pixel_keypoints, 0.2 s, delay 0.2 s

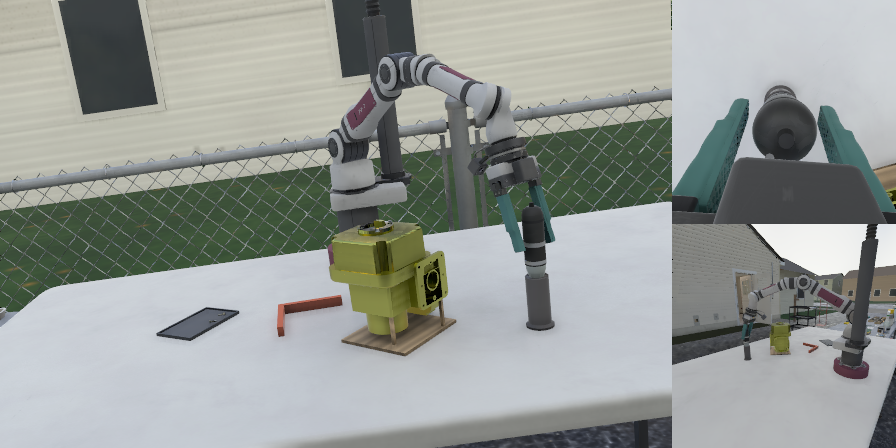R 332 27 1193, 27 96 -6, -88 23 -42, 55. Camera 1258, -14 -96 -23

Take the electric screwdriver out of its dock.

R677425497703525487693530506
